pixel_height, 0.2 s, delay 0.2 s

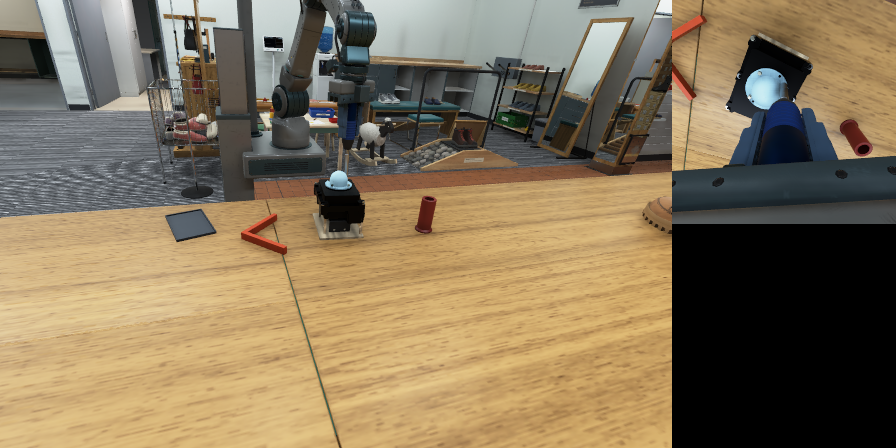R 44 204 876, -1 100 0, 76 0 66, 33. Base. Camera 458, 3 47 88, 100 -6 0

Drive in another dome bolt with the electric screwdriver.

R348131253500500500467 B500500500
